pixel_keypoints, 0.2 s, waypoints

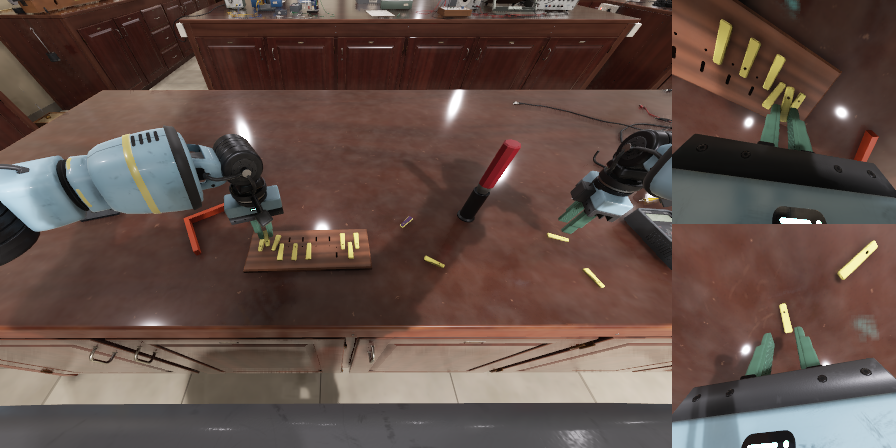R 592 -2 584, 0 64 77, -38 71 -59, 30. L -175 21 565, 0 64 76, -95 23 -20, 12. Base. Head 0 50. Camera 499, 0 -64 -77

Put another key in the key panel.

R772444500 L430457512436510514446509507 B500500500
